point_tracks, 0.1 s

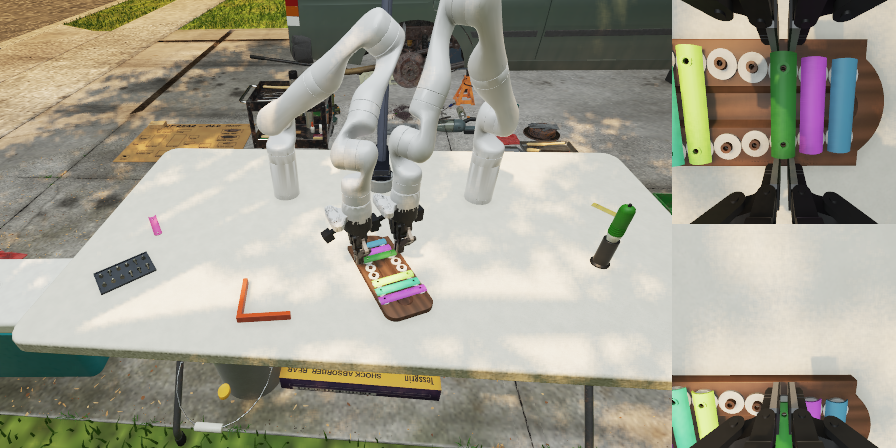R 62 85 1080, 7 77 63, -32 -58 75, 7. L 177 57 1110, 1 78 62, -33 -58 74, 7. Camera 790, -3 -78 -62
0: (356.3, 219.9, 1.005)
1: (359.6, 257.3, 1.070)
2: (356.0, 250.9, 1.091)
10: (402.4, 208.7, 1.035)
11: (396.2, 240.3, 1.120)
12: (400.4, 246.3, 1.100)

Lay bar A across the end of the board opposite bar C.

0: (357.0, 220.7, 1.007)
1: (360.7, 258.1, 1.072)
2: (356.8, 251.3, 1.094)
10: (401.3, 209.5, 1.036)
11: (394.6, 241.0, 1.121)
12: (399.1, 247.3, 1.100)
